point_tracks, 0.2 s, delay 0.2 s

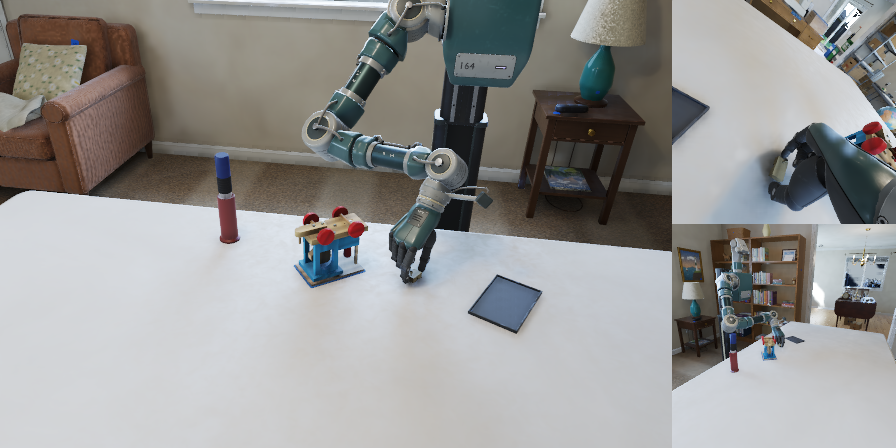R 162 99 1103, -1 86 51, -68 37 -63, 24, tips 15 19 124, 15 74 125, 6 44 74, -10 41 66, -21 39 59. Base. Camera 662, 1 -86 -51
0: (418.4, 221.1, 1.041)
1: (419.2, 266.4, 1.117)
2: (406.6, 275.5, 1.089)
3: (0.015, 0.019, 0.124)
4: (0.015, 0.074, 0.125)
5: (0.006, 0.044, 0.074)
6: (-0.010, 0.041, 0.066)
7: (-0.021, 0.039, 0.059)
base: (0.000, 0.000, 0.000)

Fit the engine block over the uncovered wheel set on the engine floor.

0: (418.4, 221.1, 1.041)
1: (415.8, 268.8, 1.109)
2: (410.1, 272.9, 1.097)
3: (0.015, 0.032, 0.124)
4: (0.015, 0.062, 0.125)
7: (-0.021, 0.039, 0.060)
